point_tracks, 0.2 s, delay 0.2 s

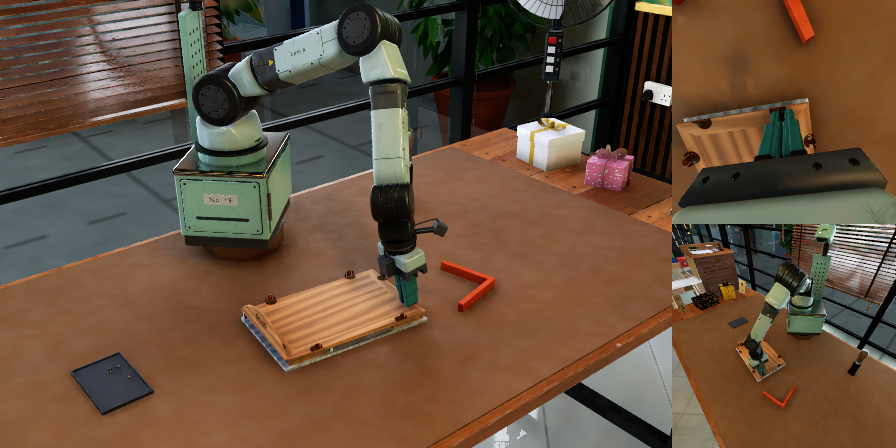R 146 147 1559, 18 84 51, 51 36 -78, 6. Camera 875, -2 -89 -45
0: (399.3, 246.8, 1.498)
1: (403.7, 293.1, 1.570)
2: (411.3, 298.8, 1.549)

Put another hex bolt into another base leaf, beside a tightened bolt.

0: (399.2, 247.7, 1.499)
1: (404.1, 294.4, 1.569)
2: (410.9, 299.4, 1.551)
